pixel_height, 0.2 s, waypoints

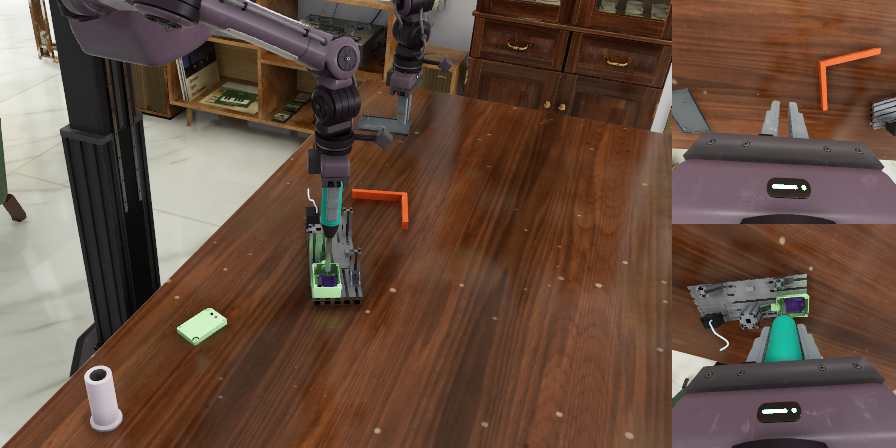R 21 683 1112, 0 100 0, 8 0 -100, 36. L 191 700 1563, 0 100 0, -37 0 -93, 12. Base. Camera 873, 2 54 84, 100 -4 0

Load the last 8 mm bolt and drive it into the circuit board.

R336206191500500500490 L402117172 B500500500
